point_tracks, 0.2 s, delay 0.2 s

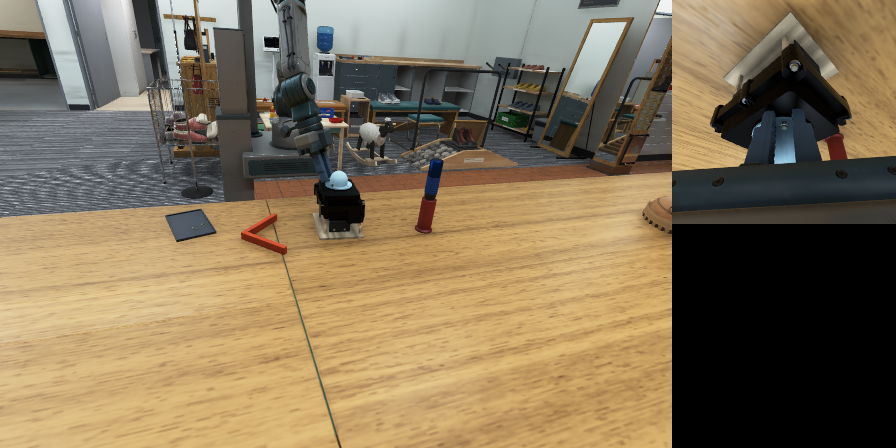R -25 -126 922, 31 92 25, 46 -38 81, 15. Base. Camera 458, 6 -88 -47
0: (310.7, 131.0, 0.892)
1: (322.2, 177.3, 0.908)
2: (328.6, 173.8, 0.936)
base: (0.000, 0.000, 0.000)

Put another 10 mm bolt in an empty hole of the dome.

0: (309.9, 127.7, 0.890)
1: (321.1, 174.2, 0.905)
2: (327.7, 170.8, 0.934)
